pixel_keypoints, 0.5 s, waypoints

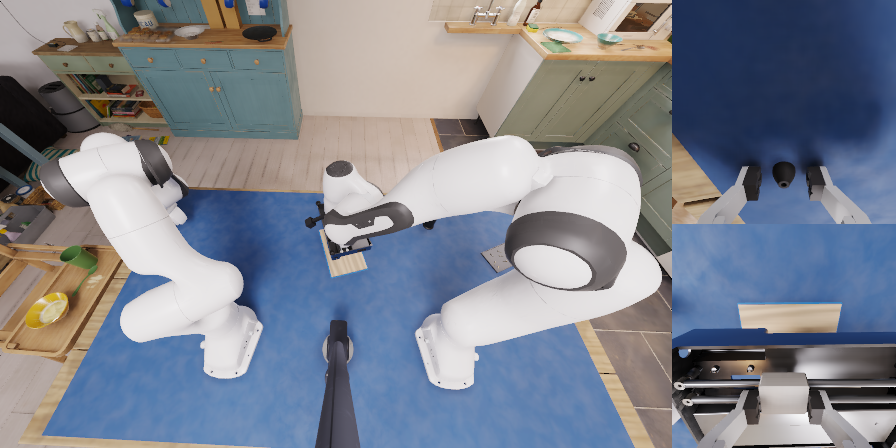R 7 13 831, -1 54 84, -25 -82 52, 38. L -744 -14 1075, 0 55 83, 95 25 -16, 38. Camera 901, 0 -55 -83

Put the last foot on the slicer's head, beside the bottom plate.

R502473503503512505499496499 L319469500
